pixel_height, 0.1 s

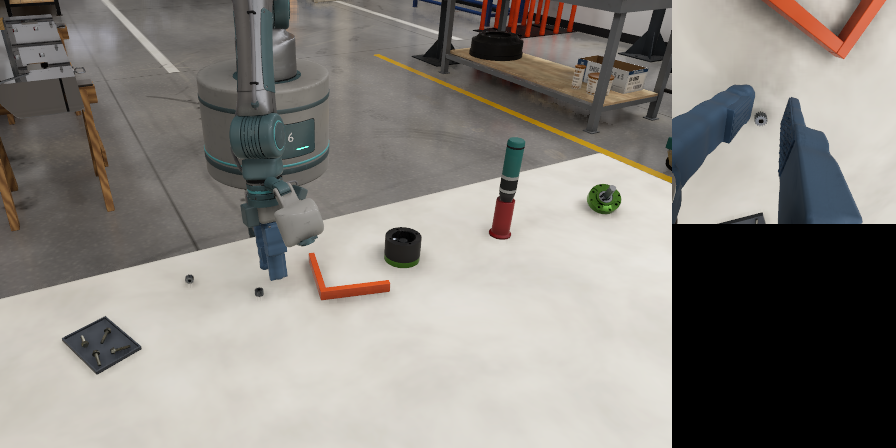R -103 585 837, 10 98 -18, 44 -20 -87, 30. Base. Camera 635, 0 50 87, 100 -1 0

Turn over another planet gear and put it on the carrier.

R262279040497508500500
